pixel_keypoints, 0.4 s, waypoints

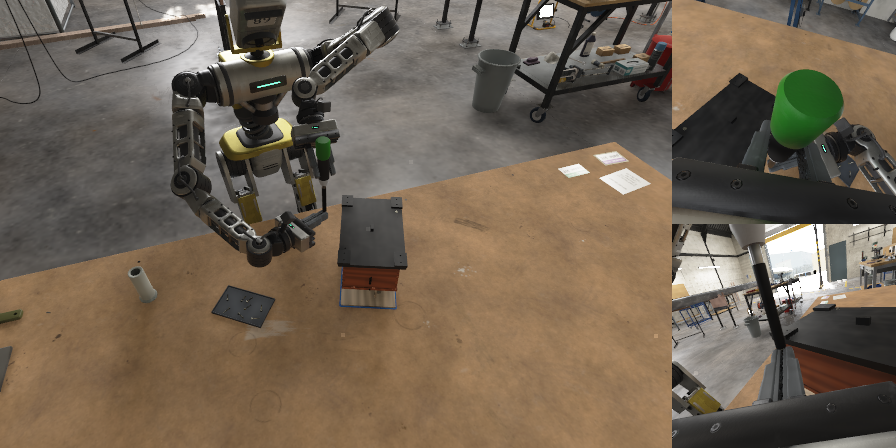R -37 -23 1109, 73 -44 53, 69 51 -52, 1. L -28 -129 1000, 25 96 -10, -95 22 -23, 29. Base. Camera 960, 0 -71 -71

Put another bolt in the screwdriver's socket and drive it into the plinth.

R451516500482481501489490498 L476347493483417496491414489 B500500500
